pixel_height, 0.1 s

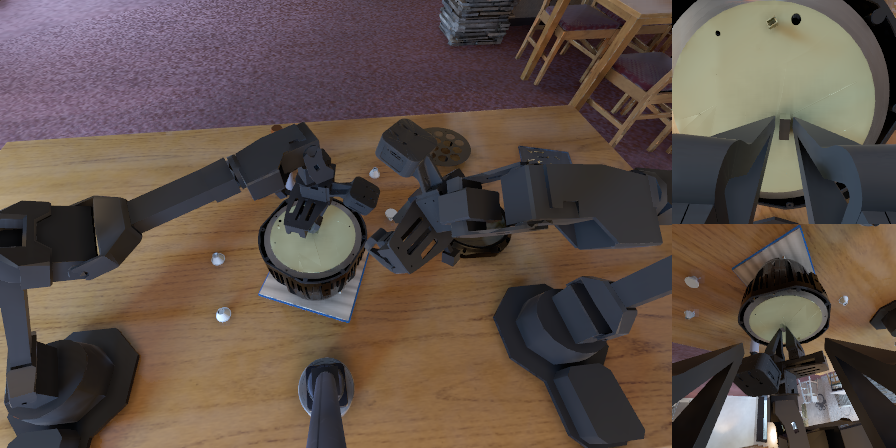R 68 359 247, -46 80 38, -66 -2 -75, 66. L -43 487 346, 1 100 1, 29 -1 96, 15. Head -6 54. Camera 659, 0 81 59, 100 0 0

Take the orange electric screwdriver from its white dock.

R384230299500500500500 L312225174500500500501
